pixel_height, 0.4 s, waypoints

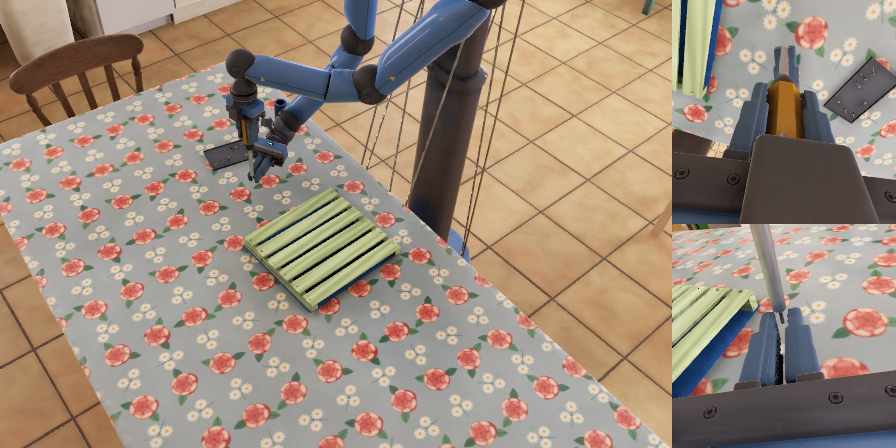R -200 1325 1394, -40 18 -90, -91 0 41, 10. L -206 1165 1382, 0 100 0, -78 0 63, 29. Base. Camera 1414, 2 74 68, 100 -2 0

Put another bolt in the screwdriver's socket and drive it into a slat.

R256170078518497495501 L254136246500500500472 B500500500
